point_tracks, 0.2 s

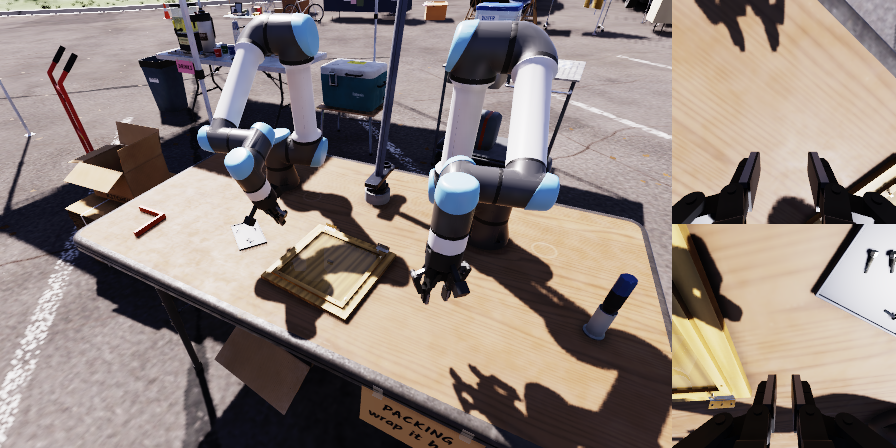R -188 -17 1162, 25 53 81, -79 -38 49, 13. L 231 160 813, 3 80 60, -98 14 -14, 40. Camera 773, -3 -80 -60
0: (262.7, 196.1, 1.065)
1: (281.4, 219.5, 1.154)
2: (274.5, 215.9, 1.170)
10: (443.1, 253.4, 0.741)
11: (422.7, 294.5, 0.809)
12: (447.2, 290.2, 0.817)

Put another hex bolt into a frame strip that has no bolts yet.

0: (249.4, 202.8, 1.056)
1: (272.3, 221.3, 1.151)
2: (265.3, 217.8, 1.166)
10: (443.1, 253.5, 0.741)
11: (422.7, 294.5, 0.809)
12: (447.2, 290.3, 0.817)
